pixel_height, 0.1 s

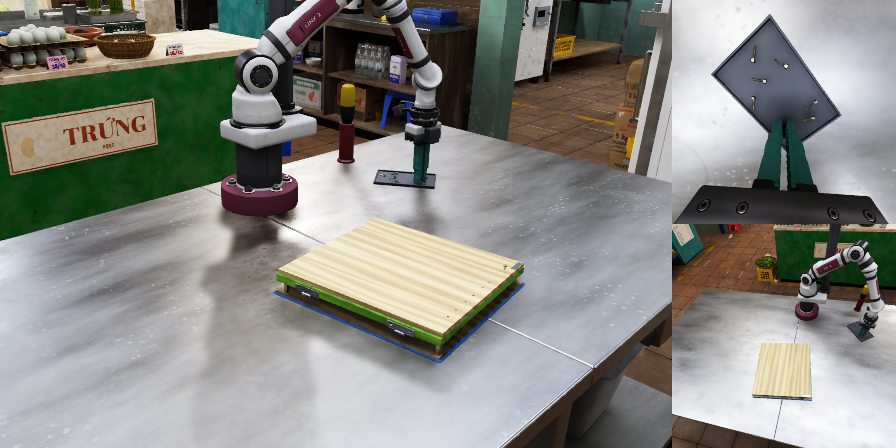R 216 543 1544, 1 100 1, 81 -1 58, 6. Camera 559, 1 40 92, 100 -2 0

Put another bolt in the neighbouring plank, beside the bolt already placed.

R421173033505506498494
